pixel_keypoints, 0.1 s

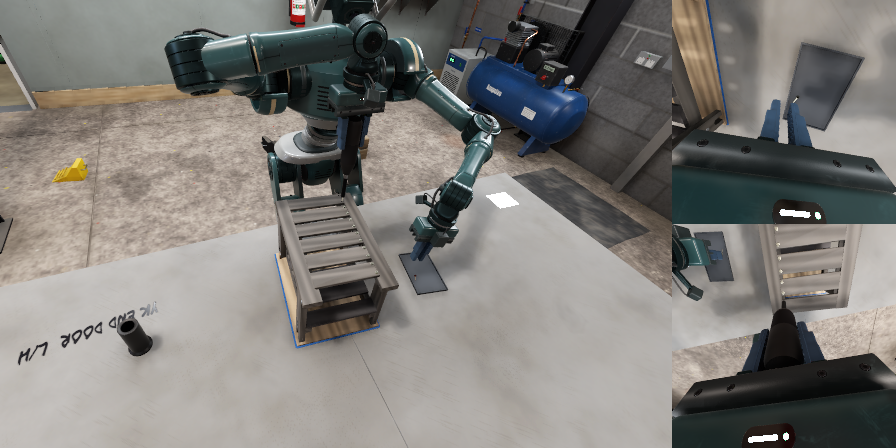R 33 -184 713, -10 72 68, -90 22 -37, 37. L 226 88 884, -28 75 60, 94 7 35, 12. Base. Camera 735, 10 -72 -69

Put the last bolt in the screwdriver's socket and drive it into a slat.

R522294499518375490509376508 L596516498587562503576560512 B500500500
